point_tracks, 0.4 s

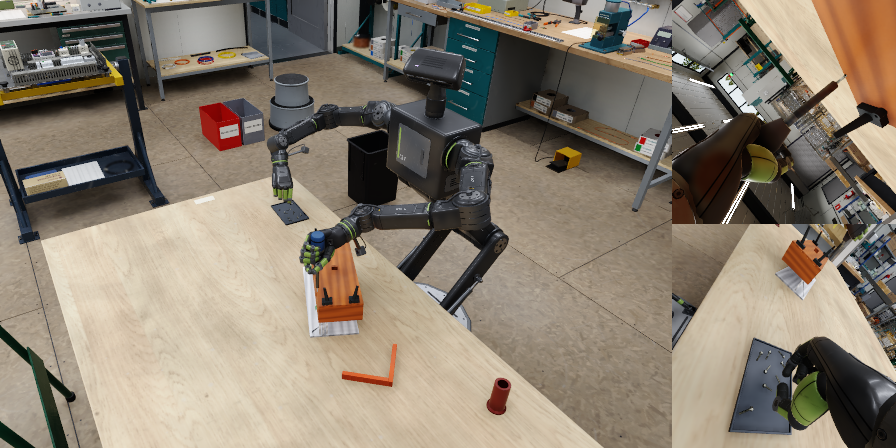R -184 -86 2005, -1 84 54, 21 53 -82, 2, tips 18 35 107, 18 59 108, 6 44 74, -10 40 66, -21 39 60. L -60 119 1358, -20 64 -74, 97 1 -26, 0, tips 15 -43 124, 17 -53 123, 6 -42 80, -10 -38 77, -22 -37 74. Base. Camera 1103, 2 -83 -56
0: (285.4, 172.4, 1.941)
1: (286.4, 199.2, 2.014)
2: (287.2, 202.0, 1.996)
3: (0.018, 0.035, 0.107)
4: (0.018, 0.059, 0.108)
5: (0.006, 0.044, 0.074)
6: (-0.010, 0.040, 0.066)
7: (-0.021, 0.039, 0.060)
10: (322.2, 238.6, 1.447)
11: (315.6, 269.3, 1.355)
12: (308.2, 269.1, 1.361)
13: (0.015, -0.043, 0.124)
14: (0.017, -0.053, 0.123)
15: (0.006, -0.042, 0.080)
16: (-0.010, -0.038, 0.077)
17: (-0.022, -0.037, 0.074)
base: (0.000, 0.000, 0.000)

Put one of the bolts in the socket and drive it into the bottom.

0: (285.4, 172.4, 1.941)
1: (286.4, 199.2, 2.014)
2: (287.2, 201.9, 1.997)
3: (0.018, 0.036, 0.106)
5: (0.006, 0.044, 0.075)
6: (-0.009, 0.040, 0.065)
10: (322.3, 239.9, 1.450)
11: (315.7, 270.8, 1.359)
12: (308.4, 270.6, 1.364)
13: (0.017, -0.056, 0.119)
14: (0.019, -0.041, 0.118)
15: (0.006, -0.043, 0.074)
16: (-0.010, -0.041, 0.066)
17: (-0.021, -0.039, 0.060)
